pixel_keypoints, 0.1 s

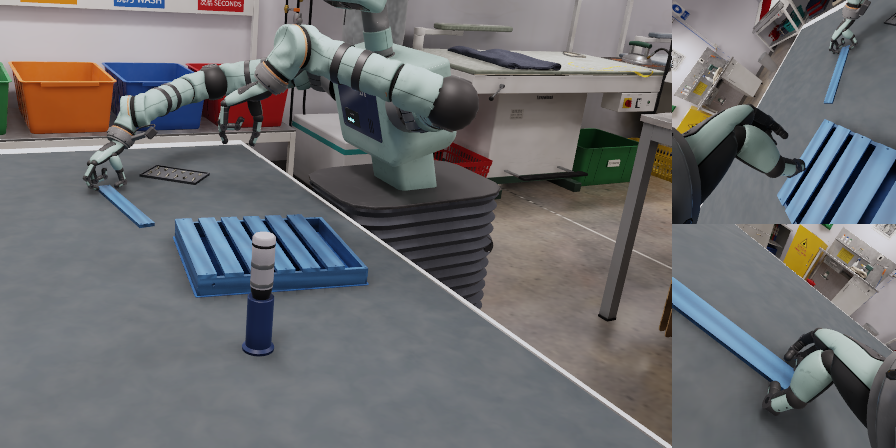R -530 -78 1706, 7 99 14, -78 14 -61, 23, tips 14 14 91, 14 62 92, 5 37 54. L -179 -157 1363, -9 93 34, 99 7 7, 23, tips 13 -15 105, 13 -64 106, 5 -37 62. Base. Camera 567, 9 -93 -35

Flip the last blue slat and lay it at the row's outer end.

R265371500281447501261450499t498497499i499507499m500499506 L405275500412373500392371500t500500500i500500500m500500500 B500500500
